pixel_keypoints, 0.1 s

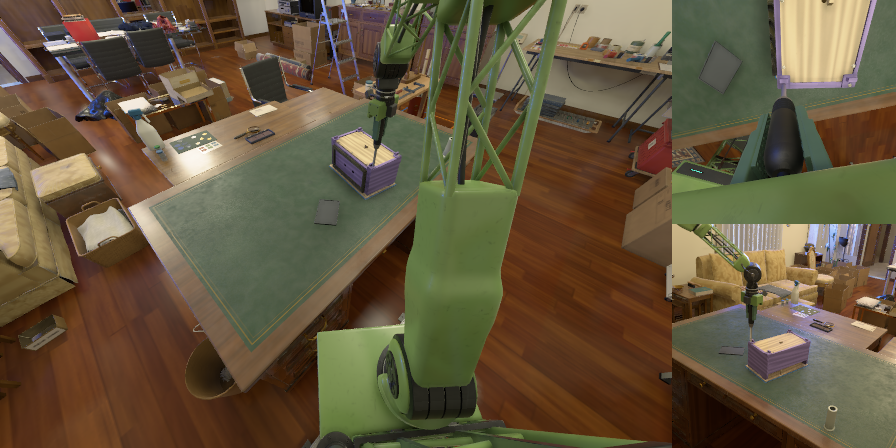R 159 -325 843, 0 63 77, 68 -57 47, 30. Base. Head -5 50. Camera 737, 0 -64 -77

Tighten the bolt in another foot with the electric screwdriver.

R546321504538374506544368500
